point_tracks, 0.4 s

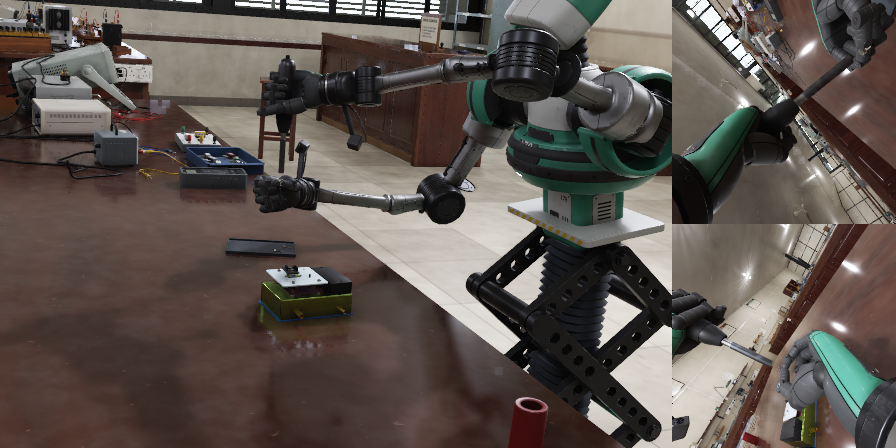R -108 -76 1666, 28 3 -96, -96 0 -28, 0, tips 17 41 106, 19 53 108, 7 44 67, -10 41 60, -21 40 54. L -155 -230 1609, -96 11 -27, 28 13 -95, 0, tips 35 -64 103, 20 -39 66, 5 -38 66, -9 -34 62, -22 -32 59. Base. Camera 540, 8 -96 -26
0: (267.2, 184.8, 1.781)
1: (284.9, 184.1, 1.669)
2: (274.9, 183.9, 1.663)
3: (0.017, 0.041, 0.106)
4: (0.019, 0.053, 0.108)
5: (0.007, 0.044, 0.067)
6: (-0.010, 0.041, 0.060)
7: (-0.021, 0.040, 0.054)
10: (314.1, 97.3, 1.641)
11: (253.9, 101.4, 1.599)
12: (251.9, 101.5, 1.618)
13: (0.035, -0.064, 0.103)
14: (0.020, -0.039, 0.066)
15: (0.005, -0.038, 0.066)
16: (-0.009, -0.034, 0.062)
17: (-0.022, -0.032, 0.059)
base: (0.000, 0.000, 0.000)

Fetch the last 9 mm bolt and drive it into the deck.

0: (267.4, 184.7, 1.781)
1: (285.0, 184.0, 1.669)
2: (275.1, 183.8, 1.663)
3: (0.018, 0.043, 0.105)
4: (0.019, 0.051, 0.107)
6: (-0.010, 0.041, 0.059)
10: (314.4, 96.6, 1.640)
11: (254.2, 101.1, 1.599)
12: (252.2, 101.2, 1.618)
13: (0.034, -0.065, 0.102)
14: (0.020, -0.046, 0.058)
15: (0.005, -0.046, 0.059)
16: (-0.011, -0.042, 0.055)
17: (-0.022, -0.041, 0.048)
